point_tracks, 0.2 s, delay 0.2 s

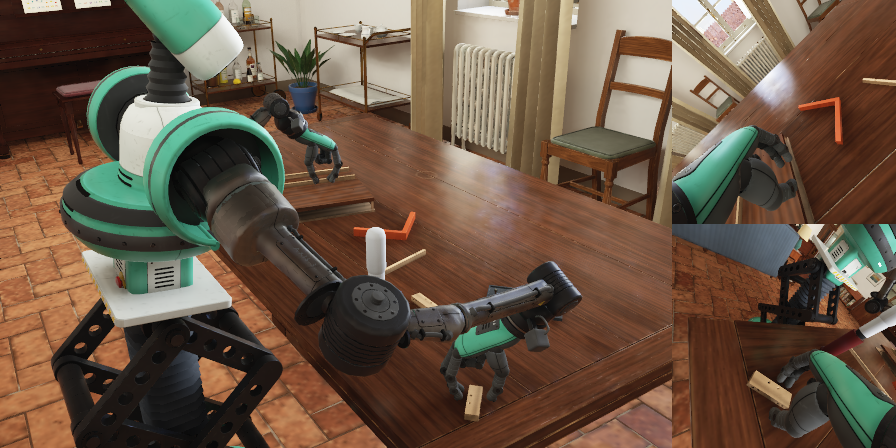R 224 270 1054, 5 91 41, -95 -8 29, 36, tips 15 22 124, 24 72 126, 7 73 125, -10 40 66, -21 39 60. L -31 -117 1656, 4 91 41, -94 18 -30, 23, tips 15 -27 124, 24 -66 125, 6 -66 125, -9 -40 66, -21 -39 60. Base. Camera 706, -4 -91 -41
0: (477.3, 327.5, 1.005)
1: (492.1, 393.0, 1.046)
2: (456.9, 387.7, 1.063)
3: (0.015, 0.022, 0.124)
4: (0.024, 0.072, 0.126)
5: (0.007, 0.073, 0.125)
6: (-0.010, 0.040, 0.066)
7: (-0.021, 0.039, 0.060)
10: (320.4, 130.8, 1.606)
11: (314.5, 178.1, 1.649)
12: (330.7, 175.4, 1.662)
13: (0.015, -0.027, 0.124)
14: (0.024, -0.066, 0.125)
15: (0.006, -0.066, 0.125)
16: (-0.009, -0.040, 0.066)
17: (-0.021, -0.039, 0.060)
base: (0.000, 0.000, 0.000)

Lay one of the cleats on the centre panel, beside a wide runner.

0: (476.8, 326.7, 1.005)
1: (488.3, 391.6, 1.048)
2: (460.1, 387.4, 1.061)
3: (0.015, 0.028, 0.124)
4: (0.024, 0.066, 0.126)
5: (0.007, 0.068, 0.125)
6: (-0.010, 0.040, 0.065)
7: (-0.021, 0.039, 0.059)
10: (320.3, 130.7, 1.606)
11: (314.4, 178.0, 1.649)
12: (330.7, 175.3, 1.662)
13: (0.015, -0.028, 0.124)
